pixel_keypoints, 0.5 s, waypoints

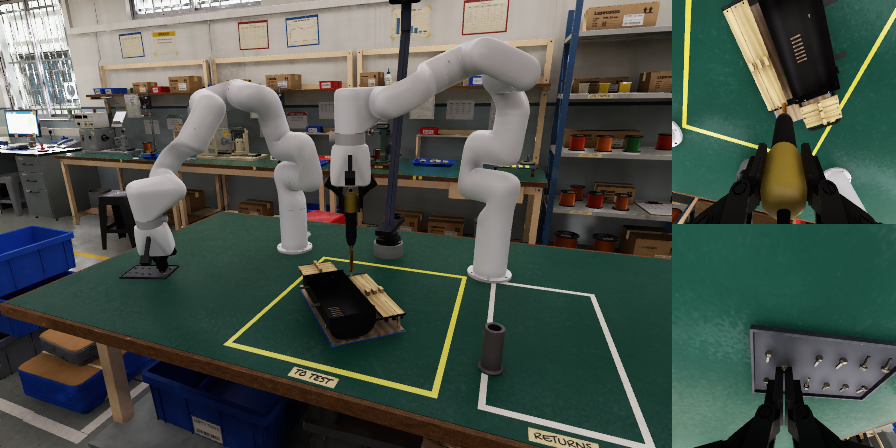R -549 124 1290, 0 84 54, -100 4 -6, 2. L 39 -57 1066, 2 95 31, -100 1 5, 35. Camera 530, -2 -95 -30

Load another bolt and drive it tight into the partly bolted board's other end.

R317506497329553497325553498 L513396500510465499517466501
